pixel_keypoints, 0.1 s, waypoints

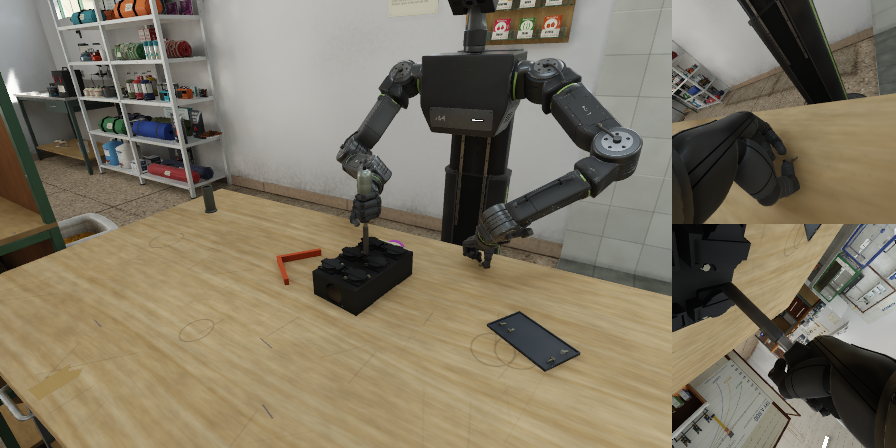R 28 -15 888, -77 38 -51, 64 44 -63, 0, tips 30 53 86, 16 30 59, 4 26 63, -7 23 60, -18 23 58. L 395 111 1080, 12 89 44, 16 42 -89, 4, tips 15 -27 90, 15 -52 92, 5 -37 62, -9 -34 56, -18 -33 50. Base. Camera 577, -5 -91 -42

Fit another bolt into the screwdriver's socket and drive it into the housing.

R549461500509486500514491500t499502499i499508488m499512483r499515485l498511478 L645504504645565507642560500t500500500i500501500m500500500r500500499l500500499 B500500500
